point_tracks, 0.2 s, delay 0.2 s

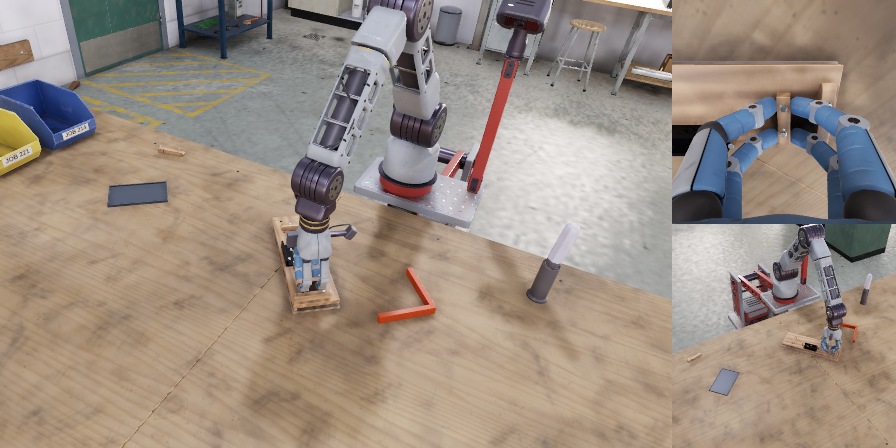R -57 121 1049, -9 80 59, 27 59 -76, 11, tips 19 -13 145, 18 13 144, -18 13 145, -18 -13 145. Base. Camera 764, 9 -80 -59
0: (312.1, 235.6, 0.978)
1: (306.8, 274.4, 1.061)
2: (310.1, 284.0, 1.038)
3: (0.019, -0.013, 0.145)
4: (0.018, 0.013, 0.144)
5: (-0.018, 0.013, 0.145)
6: (-0.018, -0.013, 0.145)
base: (0.000, 0.000, 0.000)

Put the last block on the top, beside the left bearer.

0: (312.1, 235.6, 0.978)
1: (306.2, 272.7, 1.065)
2: (310.7, 285.8, 1.034)
3: (0.019, -0.019, 0.147)
4: (0.018, 0.019, 0.147)
5: (-0.018, 0.019, 0.147)
6: (-0.018, -0.018, 0.147)
